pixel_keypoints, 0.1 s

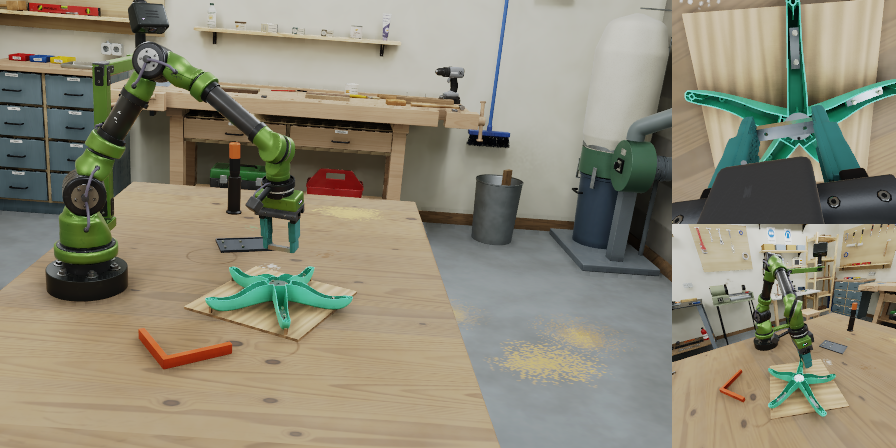R -119 41 1492, 0 88 48, 95 15 -28, 51. Camera 626, 7 -95 -30

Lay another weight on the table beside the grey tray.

R444453529431521525457527531
